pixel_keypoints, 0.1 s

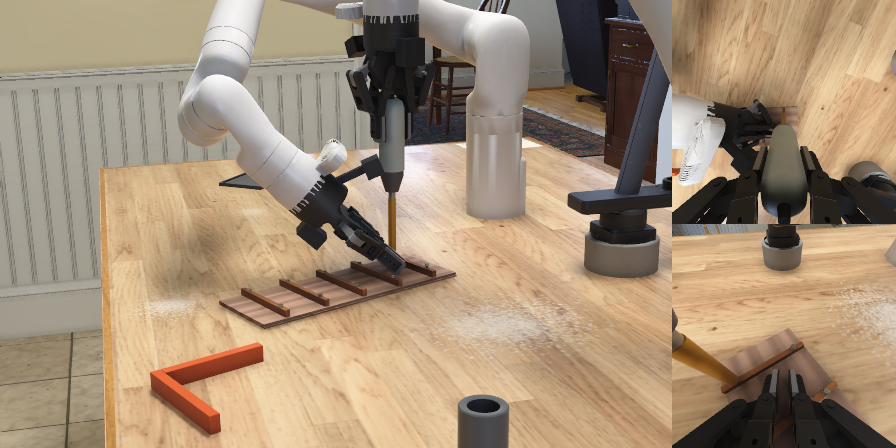R 70 44 1391, 75 62 21, 5 27 -96, 10. L 77 -139 1393, 2 96 28, 84 -17 52, 36. Camera 450, -3 -96 -27

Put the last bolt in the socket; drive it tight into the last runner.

R485470501549547502551556502 L555223500569352498542358502
